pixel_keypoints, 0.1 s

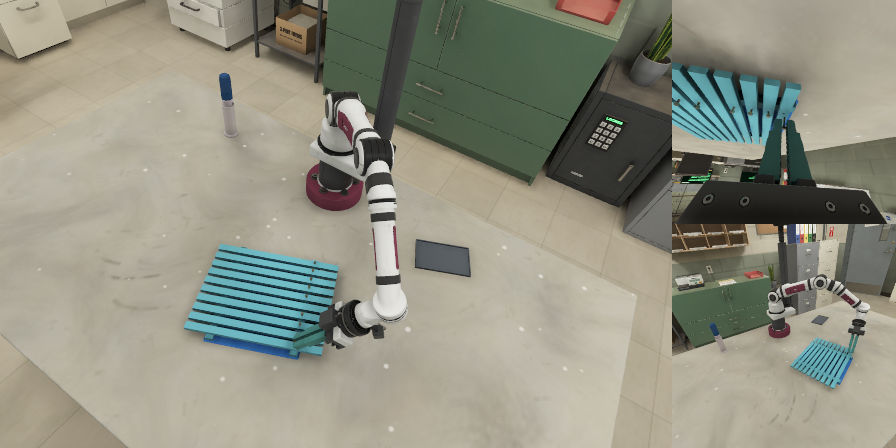R -78 251 906, -73 42 54, -5 75 -66, 6. Camera 902, 9 -65 -75

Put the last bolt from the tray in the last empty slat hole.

R504648503464666500462679505
